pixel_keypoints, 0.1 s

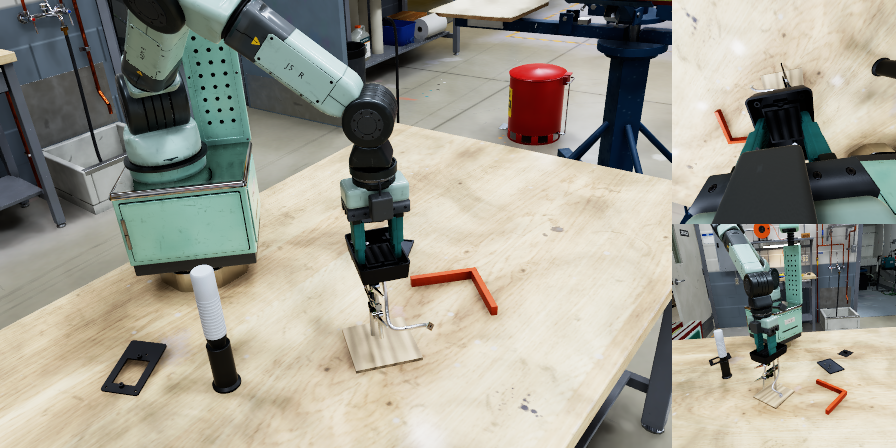R 66 42 987, 8 86 50, -98 17 -13, 47. Camera 727, -9 -87 -49

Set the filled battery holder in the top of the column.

R537437500559534500522544501
